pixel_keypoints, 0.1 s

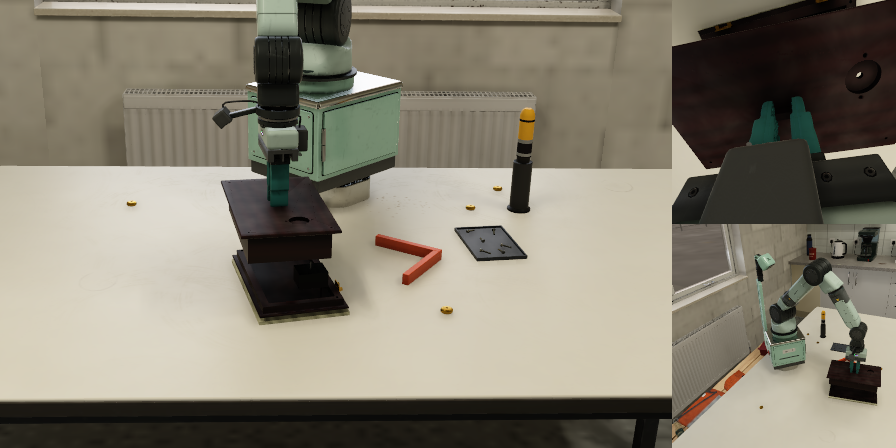R -95 -46 1561, -3 93 37, 23 37 -90, 18. Camera 710, 2 -93 -38

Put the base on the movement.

R453375507450477501453483512
